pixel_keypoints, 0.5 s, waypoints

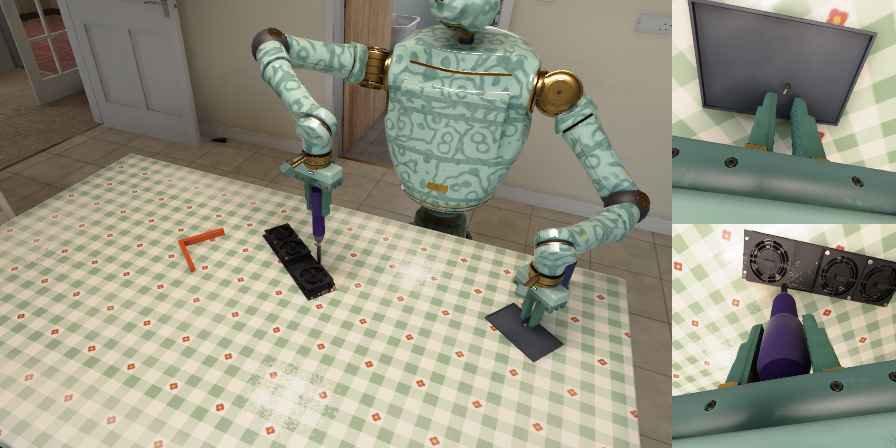R -43 -40 1114, -1 82 58, -80 -35 49, 37. L 452 217 1070, 0 81 58, -43 -53 73, 16. Base. Camera 821, 1 -81 -58

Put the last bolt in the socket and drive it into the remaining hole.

R481407499488478501474468497 L705581500 B500500500
